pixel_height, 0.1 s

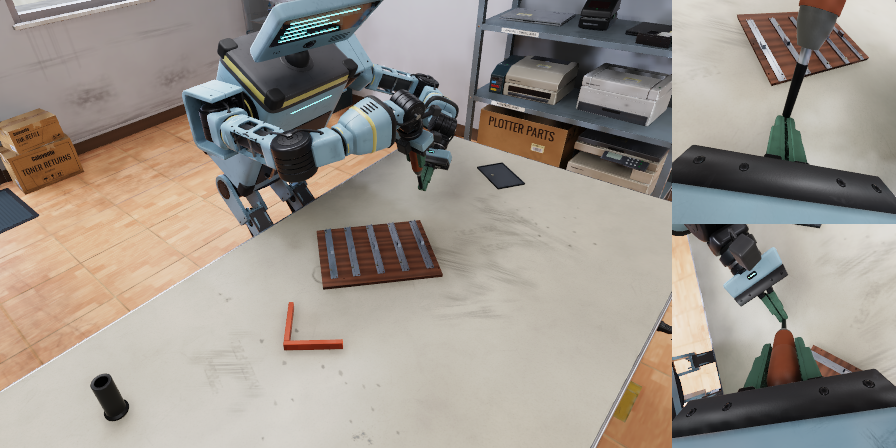R 190 661 1206, 20 90 38, 71 13 -70, 31. L 226 792 1272, -36 65 -66, -88 0 48, 2. Base. Camera 851, -3 59 81, 100 5 0

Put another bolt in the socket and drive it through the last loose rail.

R415159190499500500469 L422185061500500500498
